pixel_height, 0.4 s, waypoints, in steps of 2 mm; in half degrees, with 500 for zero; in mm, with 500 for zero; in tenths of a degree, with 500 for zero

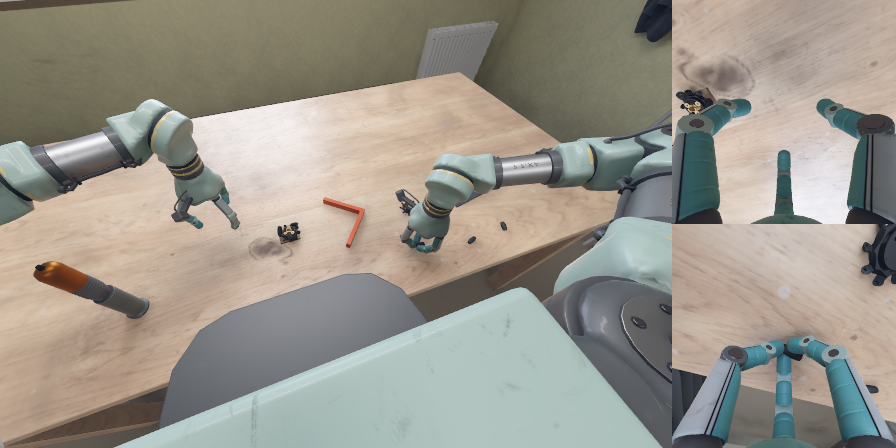R 214 548 320, 0 100 0, 98 0 18, 7, tips 0 -9 145, 11 6 146, -11 6 146. L -292 476 358, 0 100 -1, -88 0 -48, 83, tips 0 50 147, 43 -25 146, -43 -25 146. Base. Camera 1334, 0 82 57, 100 0 0

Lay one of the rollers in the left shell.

R404233414495488516493t500502499i491498496m508498497 L218215429500500500501i500500500m500500500 B500500500
